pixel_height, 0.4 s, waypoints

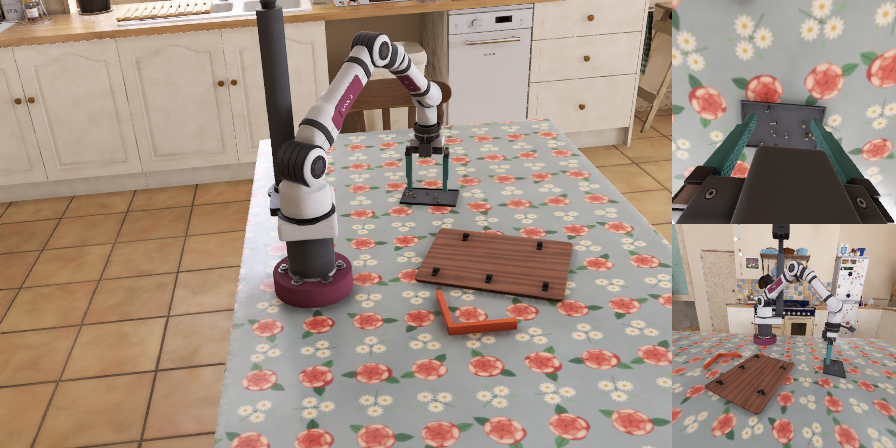R 189 770 1683, 0 100 1, -97 0 26, 80. Camera 819, -3 46 89, 100 7 0

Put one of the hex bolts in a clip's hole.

R427184051494487501492
